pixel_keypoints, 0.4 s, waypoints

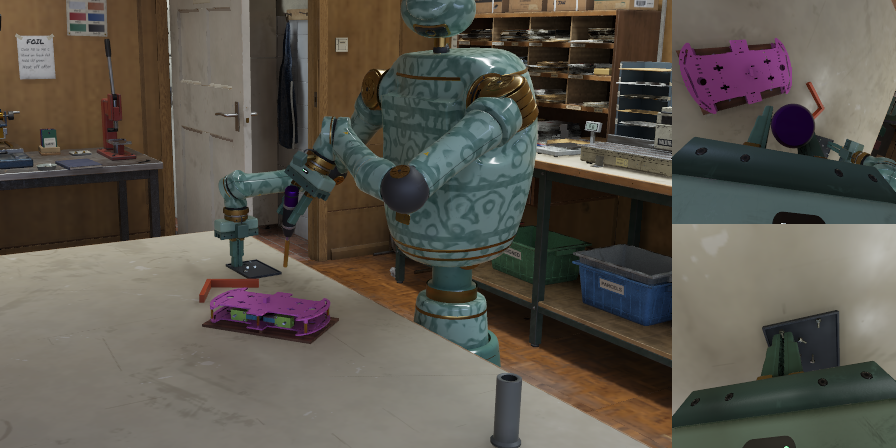R -271 103 2244, -1 97 23, 85 -11 52, 3. L -107 -22 1832, -52 83 20, -61 -52 60, 31. Base. Camera 626, 1 -97 -23

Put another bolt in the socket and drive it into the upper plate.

R399490502395555501406553503 L479416500446476498457491502
